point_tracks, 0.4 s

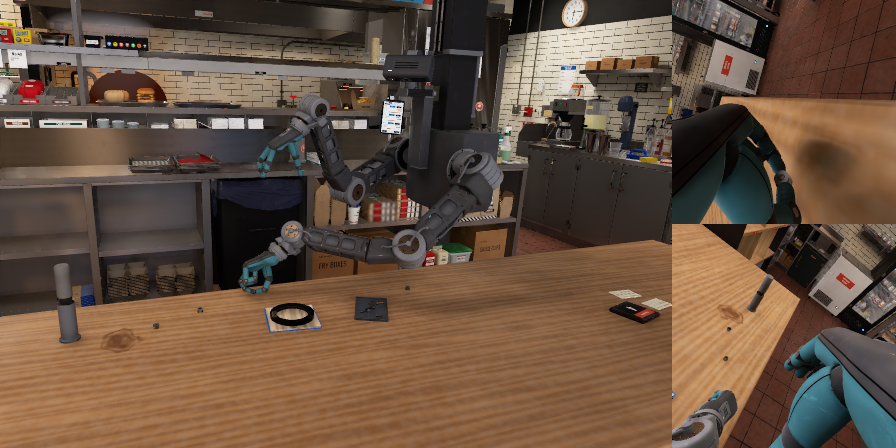R -164 -155 1479, -4 96 27, -92 7 -38, 96, tips 15 -12 123, 21 106 124, 4 106 125, -13 107 122. L -254 214 1484, -13 96 -25, 99 10 -12, 4, tips 18 -33 107, 18 -59 108, 7 -45 63, -10 -43 56. Base. Camera 623, 3 -96 -27
0: (281.3, 131.9, 1.447)
1: (299.2, 171.4, 1.501)
2: (262.3, 172.7, 1.457)
3: (0.015, -0.012, 0.123)
4: (0.021, 0.106, 0.124)
5: (0.004, 0.106, 0.125)
6: (-0.013, 0.107, 0.122)
10: (257.9, 254.8, 1.515)
11: (255.3, 293.7, 1.483)
12: (247.5, 292.8, 1.486)
13: (0.018, -0.033, 0.107)
14: (0.018, -0.059, 0.108)
15: (0.007, -0.045, 0.063)
16: (-0.010, -0.043, 0.056)
base: (0.000, 0.000, 0.000)

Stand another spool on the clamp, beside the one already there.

0: (281.3, 132.0, 1.447)
1: (299.3, 171.4, 1.501)
2: (262.3, 172.7, 1.458)
10: (260.0, 258.4, 1.542)
11: (254.4, 293.7, 1.479)
12: (248.0, 292.9, 1.481)
13: (0.017, -0.037, 0.104)
14: (0.019, -0.052, 0.105)
15: (0.007, -0.045, 0.062)
16: (-0.011, -0.043, 0.056)
